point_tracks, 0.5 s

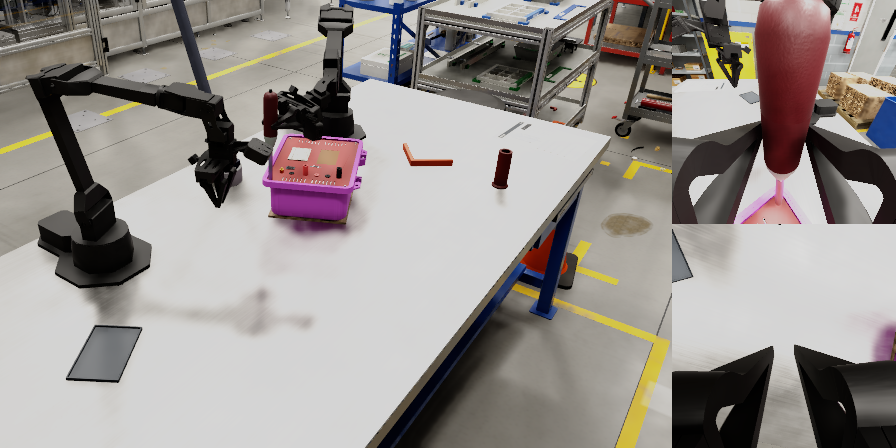R -239 -49 1322, -1 86 51, 20 -50 84, 18. L -158 -241 1543, -70 56 -44, -69 -39 61, 34. Camera 852, 3 -86 -52
0: (214.9, 146.2, 1.261)
1: (216.4, 203.9, 1.306)
2: (222.9, 195.3, 1.338)
10: (305.7, 100.1, 1.596)
11: (262.8, 120.2, 1.559)
12: (276.9, 126.8, 1.526)

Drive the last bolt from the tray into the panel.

0: (200.0, 154.9, 1.250)
1: (202.1, 212.7, 1.295)
2: (208.9, 203.8, 1.328)
10: (305.8, 98.7, 1.595)
11: (264.1, 119.1, 1.555)
12: (275.6, 124.5, 1.528)
